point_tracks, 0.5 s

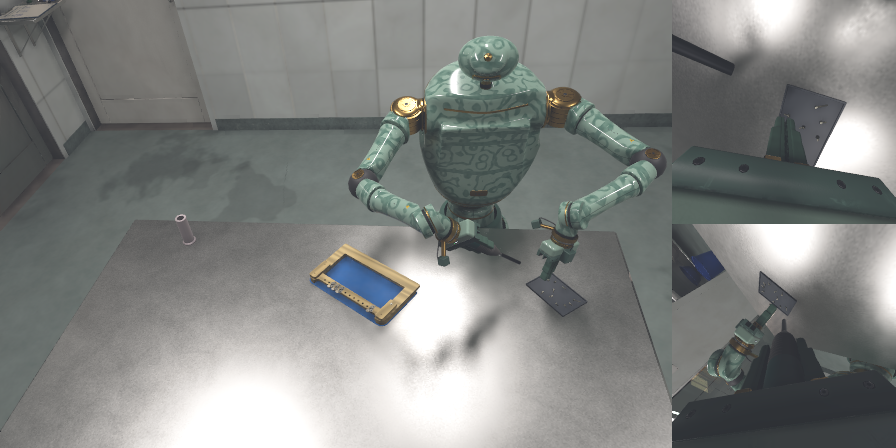R 410 64 1492, 82 34 47, -57 32 76, 35. L 613 150 1565, -16 83 54, 85 -16 49, 2. Base. Camera 1282, -11 -74 -66
0: (451.4, 231.6, 1.436)
1: (490.0, 242.9, 1.471)
2: (474.5, 248.6, 1.513)
10: (560.5, 240.9, 1.501)
11: (547.3, 273.5, 1.570)
12: (542.4, 275.1, 1.560)
base: (0.000, 0.000, 0.000)

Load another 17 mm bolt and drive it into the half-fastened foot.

0: (451.6, 231.6, 1.436)
1: (488.8, 243.4, 1.475)
2: (476.2, 248.1, 1.509)
10: (557.3, 236.3, 1.511)
11: (543.1, 271.1, 1.570)
12: (535.9, 269.6, 1.568)
